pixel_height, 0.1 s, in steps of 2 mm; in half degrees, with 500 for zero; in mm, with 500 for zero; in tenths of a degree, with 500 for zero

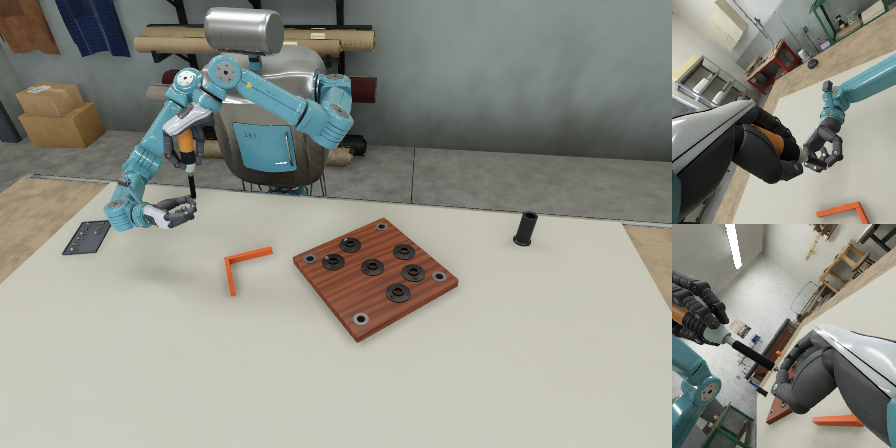R -363 593 832, 90 -16 41, 41 0 -91, 0, tips 18 40 106, 19 54 107, 7 45 64. L -360 476 829, -8 99 -11, 84 12 52, 21, tips 15 -22 125, 25 -59 126, 6 -57 126. Base. Camera 1550, -2 63 78, 100 3 0

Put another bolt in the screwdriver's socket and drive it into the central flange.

R197201478t500503499i500498499m500500500 L186161537500500500485t502486498i497510496m500503499
